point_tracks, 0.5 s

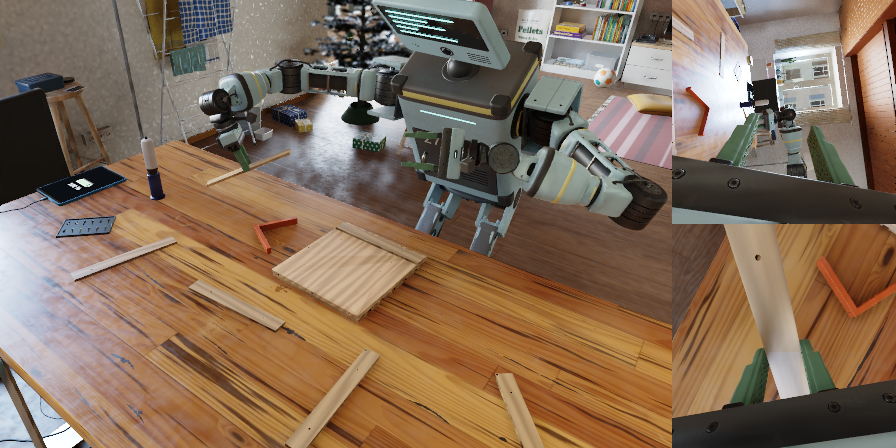R -274 -180 1563, 36 83 42, 4 44 -90, 35. L 166 -172 1174, -98 -11 18, 7 -98 -21, 55. Base. Camera 818, 1 -85 -53
0: (228.0, 128.9, 1.512)
1: (246.8, 161.4, 1.588)
2: (244.7, 167.5, 1.539)
10: (460.4, 153.1, 1.152)
11: (408.9, 132.0, 1.166)
12: (405.5, 164.9, 1.181)
base: (0.000, 0.000, 0.000)

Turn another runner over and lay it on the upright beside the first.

0: (238.4, 128.5, 1.437)
1: (266.9, 160.2, 1.480)
2: (267.0, 161.1, 1.461)
10: (454.4, 149.5, 1.164)
11: (403.1, 129.5, 1.165)
12: (400.7, 159.6, 1.205)
